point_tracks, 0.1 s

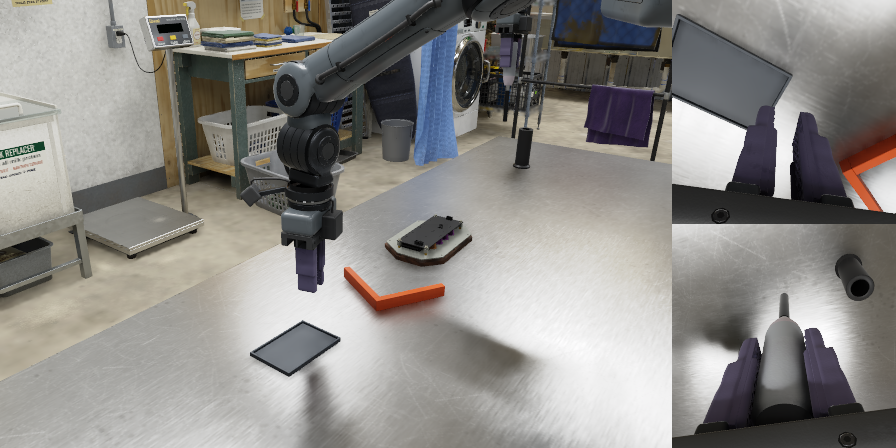R 457 -425 1576, -2 97 24, 67 -17 72, 31. L -38 84 906, 0 92 39, 36 -36 86, 16. Base. Camera 513, 0 -92 -39
0: (512.6, 13.9, 1.546)
1: (503.9, 61.6, 1.557)
2: (512.8, 62.1, 1.594)
10: (308.7, 204.6, 0.860)
11: (314.6, 273.4, 0.922)
12: (305.1, 283.9, 0.890)
base: (0.000, 0.000, 0.000)

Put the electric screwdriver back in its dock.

0: (520.3, 9.9, 1.578)
1: (514.5, 57.1, 1.605)
2: (517.4, 57.0, 1.620)
10: (308.2, 204.0, 0.859)
11: (314.1, 272.9, 0.921)
12: (304.6, 283.3, 0.890)
